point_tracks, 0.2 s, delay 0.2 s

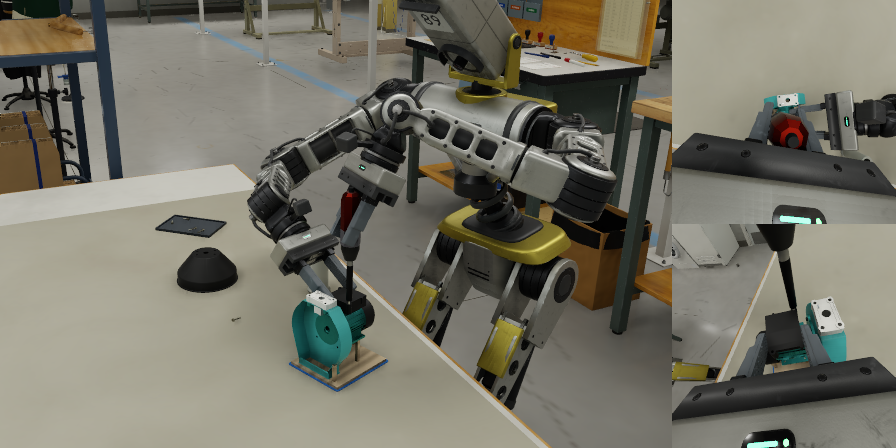R 3 114 1290, 60 73 -33, -70 26 -67, 46. L 13 15 1196, -43 89 12, -45 -33 83, 30. Base. Camera 724, 1 -93 -38
0: (296.1, 238.3, 1.330)
1: (350.2, 283.7, 1.312)
2: (323.2, 296.3, 1.268)
10: (376.7, 164.1, 1.181)
11: (336.2, 227.1, 1.217)
12: (350.8, 238.0, 1.175)
base: (0.000, 0.000, 0.000)

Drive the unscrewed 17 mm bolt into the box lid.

0: (296.0, 238.4, 1.330)
1: (349.4, 284.1, 1.311)
2: (324.1, 296.0, 1.269)
10: (376.3, 166.9, 1.183)
11: (340.3, 233.0, 1.206)
12: (346.2, 237.4, 1.189)
